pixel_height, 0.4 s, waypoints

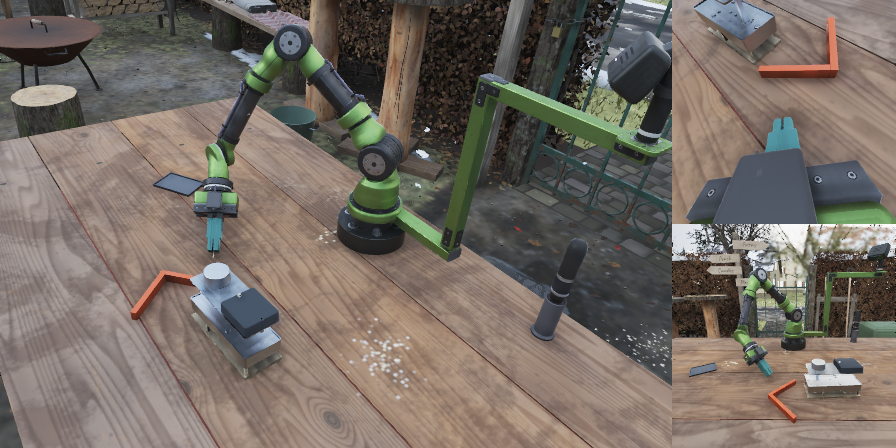R -222 732 950, 4 67 -74, -100 1 -4, 2. Camera 756, 4 56 82, 100 -7 0

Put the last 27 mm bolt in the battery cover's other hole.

R215224106518489502498
